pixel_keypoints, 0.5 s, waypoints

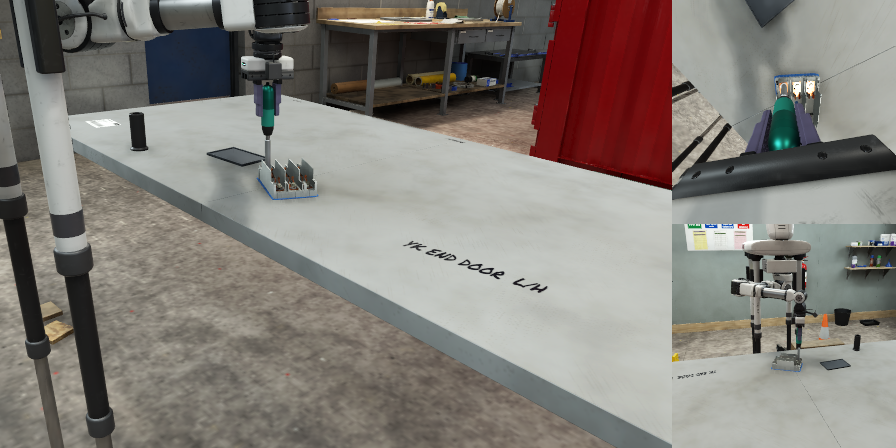R -160 -265 1363, -4 93 38, 87 -15 47, 31. Base. Camera 1210, 4 -92 -38

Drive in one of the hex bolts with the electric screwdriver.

R431252501427332505435331495 B500500500
